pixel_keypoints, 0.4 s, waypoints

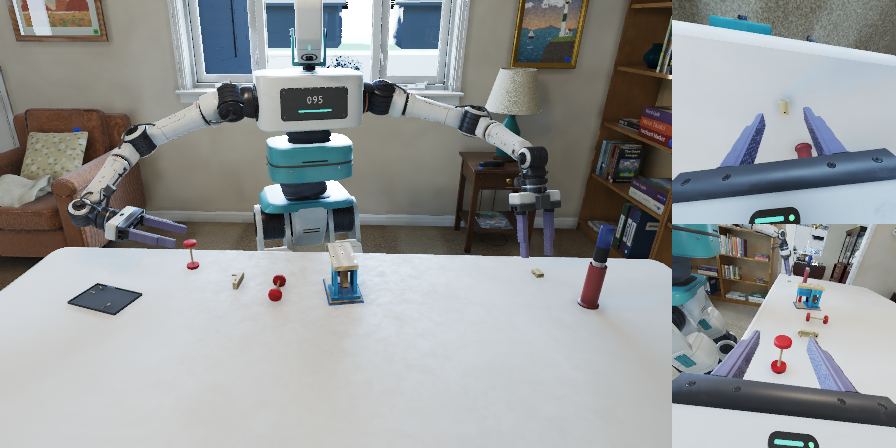R -442 33 1268, 97 25 9, -2 40 -91, 79. L 553 77 1260, 8 99 8, 97 -9 22, 64. Base. Camera 642, 0 -91 -40

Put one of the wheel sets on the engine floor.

R301503502348510492339527511 B500500500
